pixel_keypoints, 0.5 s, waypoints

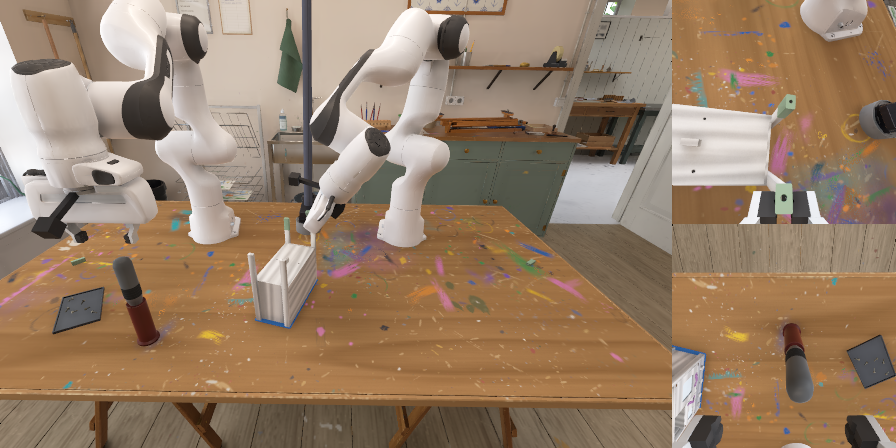R -424 22 577, -1 89 46, -100 -1 0, 80. L -64 -27 846, -54 53 65, 23 -65 72, 9. Camera 591, 1 -89 -45

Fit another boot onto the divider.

R247423500 L502447505478482501476490508
